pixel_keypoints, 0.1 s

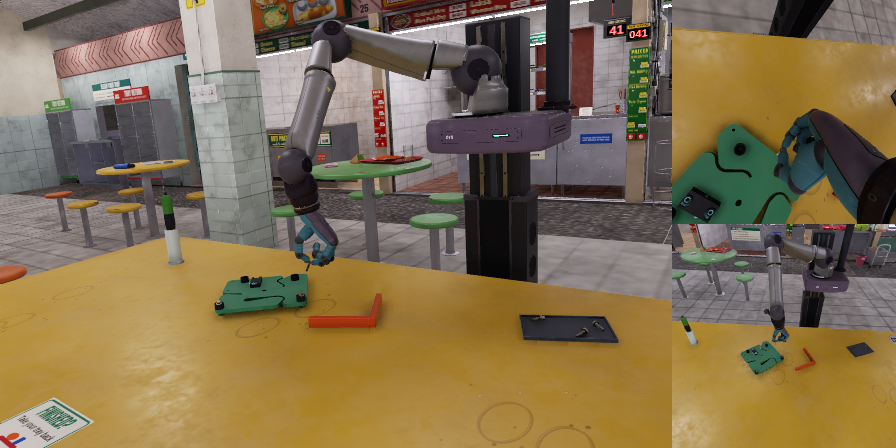R -61 98 1222, -36 92 17, 92 32 22, 0, tips 17 35 106, 19 56 107, 6 44 70, -10 40 63, -21 39 57. Base. Camera 421, -8 -97 -22

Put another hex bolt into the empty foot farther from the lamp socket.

R480491511458556522463559520t500501499i500499499m500500500r500500500l500500500 B500500500
